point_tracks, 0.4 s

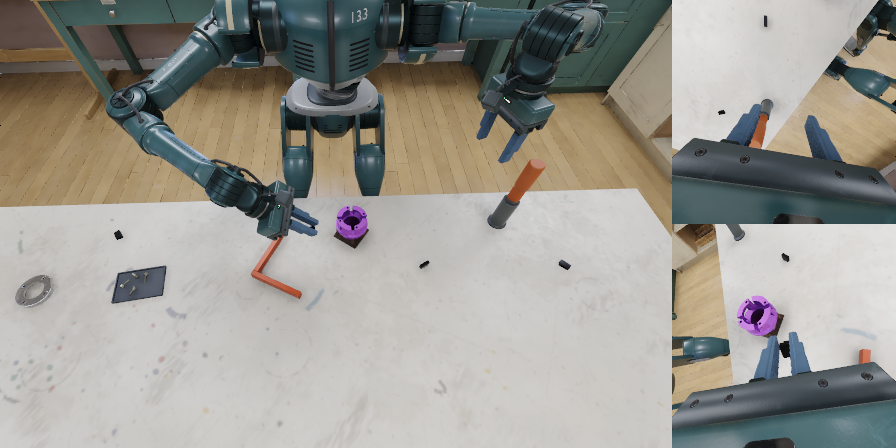R -55 7 728, 71 36 60, -8 89 -44, 15. L 314 -157 641, 1 56 83, -36 -77 52, 61. Base. Camera 724, -1 -56 -83
0: (265.8, 204.8, 0.656)
1: (311.4, 219.0, 0.736)
2: (309.6, 233.0, 0.721)
10: (521.9, 88.8, 0.542)
11: (481.0, 130.7, 0.662)
12: (506.5, 157.2, 0.620)
base: (0.000, 0.000, 0.000)

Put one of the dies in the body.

0: (275.5, 206.2, 0.681)
1: (325.7, 217.5, 0.737)
2: (325.7, 224.9, 0.726)
10: (523.5, 88.1, 0.540)
11: (482.6, 130.5, 0.661)
12: (507.9, 156.3, 0.619)
